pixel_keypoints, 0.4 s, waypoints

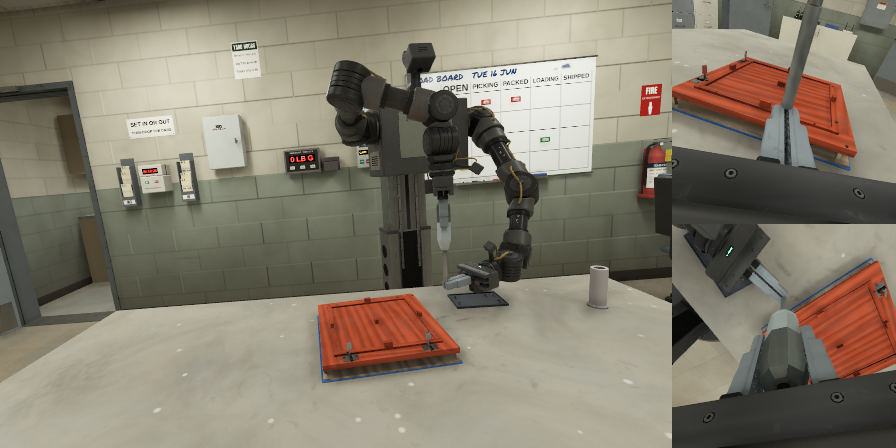R 285 -7 833, 9 98 16, -27 18 -95, 34. L 310 167 865, -94 21 -28, -30 -12 94, 2. Base. Camera 428, -9 -98 -16

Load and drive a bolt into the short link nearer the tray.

R604425500605491495606495506 L646571499607585504614591495 B500500500
